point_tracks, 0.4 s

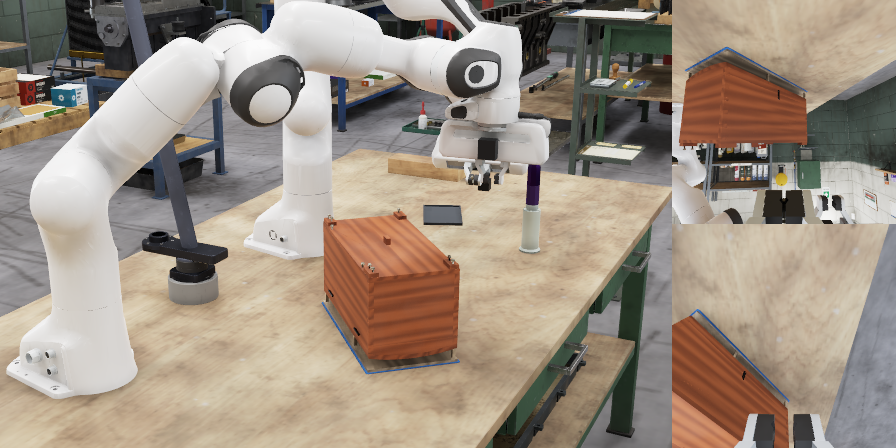R 292 -88 1811, 1 95 31, 92 11 -37, 11. L 287 -93 2013, -29 78 -56, 94 11 -34, 2. Camera 757, -1 -95 -32
0: (493.8, 112.5, 1.774)
1: (483.0, 175.1, 1.817)
2: (499.4, 176.6, 1.806)
10: (485.0, 136.1, 2.080)
11: (478.4, 178.5, 2.009)
12: (468.1, 177.6, 2.016)

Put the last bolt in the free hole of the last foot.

0: (493.8, 112.5, 1.774)
1: (483.0, 175.0, 1.817)
2: (499.3, 176.6, 1.806)
10: (504.6, 152.2, 1.991)
11: (490.5, 186.2, 1.905)
12: (480.8, 185.0, 1.914)
